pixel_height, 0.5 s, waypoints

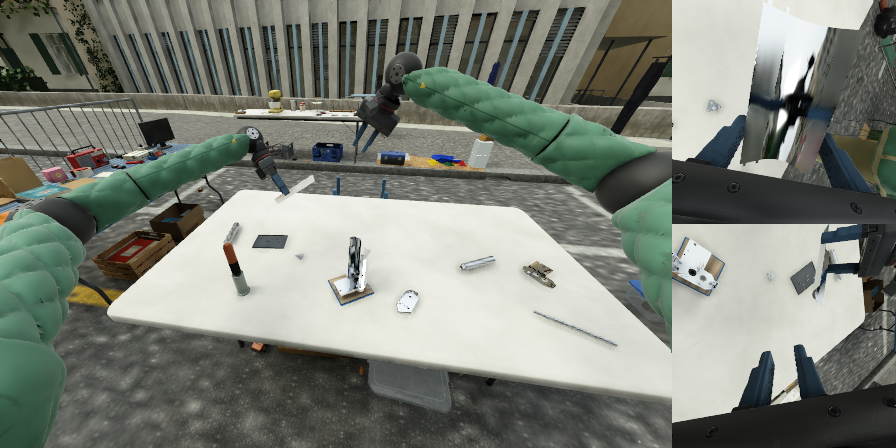R 76 188 707, -42 87 27, -83 -48 28, 24. L -176 351 709, 54 77 -33, 22 -51 -83, 79. Base. Camera 681, 0 56 83, 100 0 0

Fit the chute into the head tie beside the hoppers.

R360144493 L317183349525544458490 B500500500
